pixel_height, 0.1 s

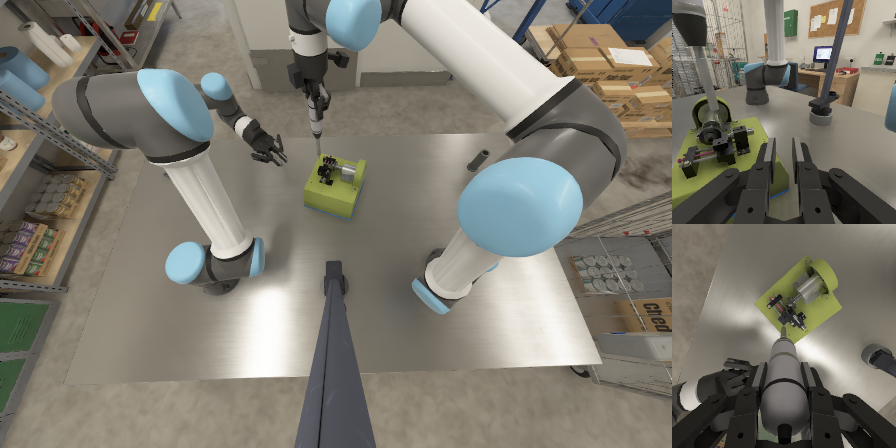R -56 441 529, -1 100 -1, 52 0 -85, 34. L -199 636 515, 72 12 -68, -69 0 -73, 17. Camera 840, 0 92 39, 100 0 0

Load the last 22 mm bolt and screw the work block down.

R319113377501499499490 L278158204500500500500
